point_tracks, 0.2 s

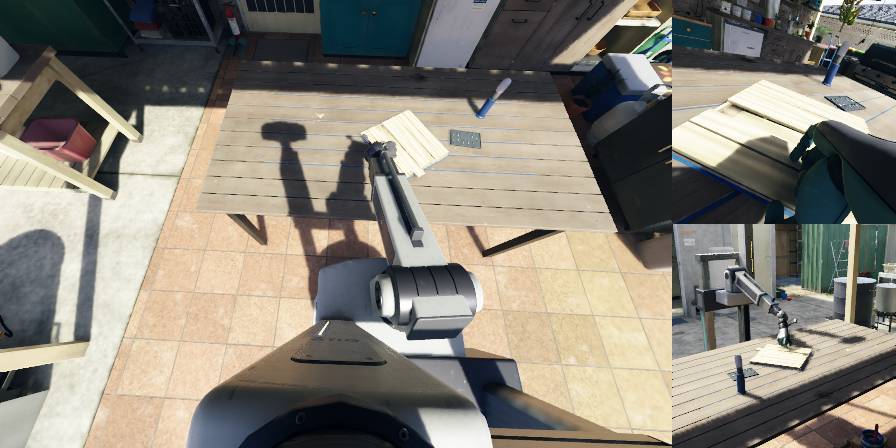R 212 -334 1058, -13 1 99, 86 -50 11, 27, tips 17 18 106, 15 83 106, 6 36 86, -8 31 75, -18 31 69. Base. Camera 884, 0 -36 -93
0: (389.3, 143.2, 0.939)
1: (375.8, 154.7, 1.056)
2: (384.2, 150.1, 1.061)
3: (0.017, 0.018, 0.106)
4: (0.015, 0.083, 0.106)
5: (0.006, 0.036, 0.086)
6: (-0.008, 0.031, 0.075)
7: (-0.018, 0.031, 0.069)
base: (0.000, 0.000, 0.000)

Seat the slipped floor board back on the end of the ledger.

0: (390.3, 140.5, 0.925)
1: (376.5, 152.4, 1.041)
2: (384.8, 147.8, 1.047)
3: (0.016, 0.018, 0.106)
4: (0.016, 0.081, 0.106)
5: (0.006, 0.036, 0.087)
6: (-0.008, 0.031, 0.077)
7: (-0.018, 0.032, 0.070)
